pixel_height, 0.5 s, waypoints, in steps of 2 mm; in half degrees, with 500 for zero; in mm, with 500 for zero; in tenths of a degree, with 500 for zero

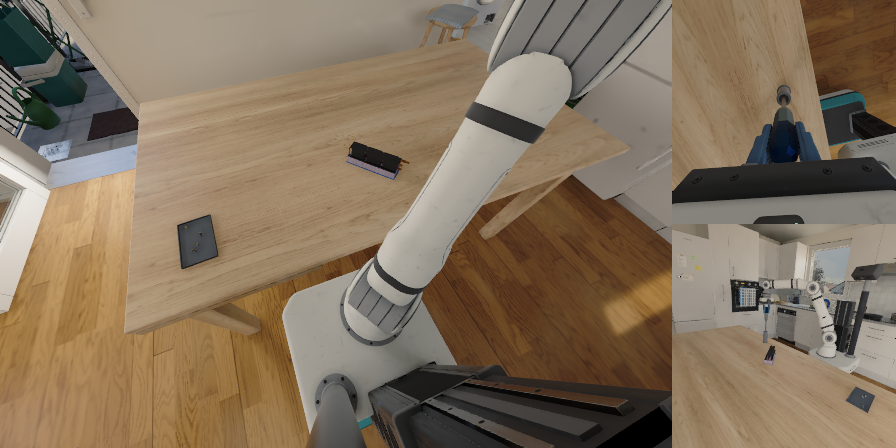R 437 311 542, 1 100 0, 18 0 -98, 29. Base. Camera 1354, 0 86 51, 100 0 0

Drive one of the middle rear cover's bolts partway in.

R529080536500500500471
